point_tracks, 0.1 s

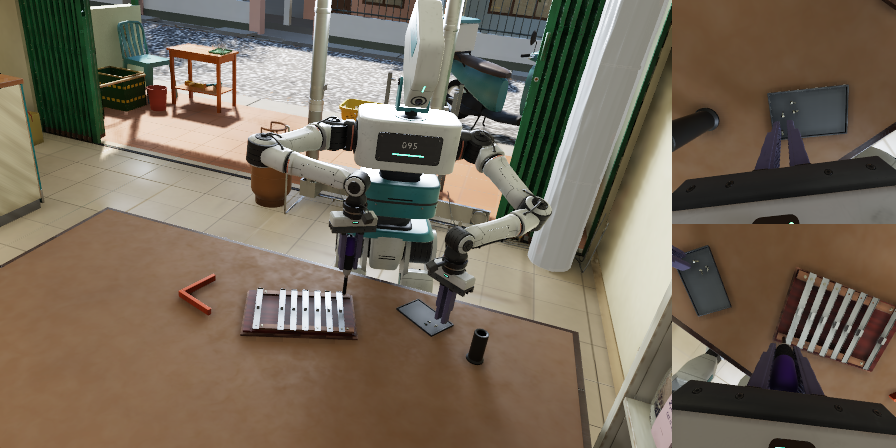R 35 119 1531, -9 89 45, -97 2 -25, 30. L 309 271 1517, -9 88 46, -63 -41 66, 12. Base. Camera 1703, 9 -88 -46
0: (351.2, 227.6, 1.476)
1: (355.1, 263.1, 1.537)
2: (338.6, 263.9, 1.525)
10: (448.8, 281.7, 1.461)
11: (436.7, 313.0, 1.527)
12: (445.1, 318.8, 1.506)
base: (0.000, 0.000, 0.000)

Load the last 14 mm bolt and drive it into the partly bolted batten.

0: (351.0, 228.6, 1.479)
1: (353.2, 264.0, 1.539)
2: (339.9, 264.6, 1.529)
10: (448.8, 281.8, 1.461)
11: (436.7, 313.0, 1.527)
12: (445.1, 318.9, 1.506)
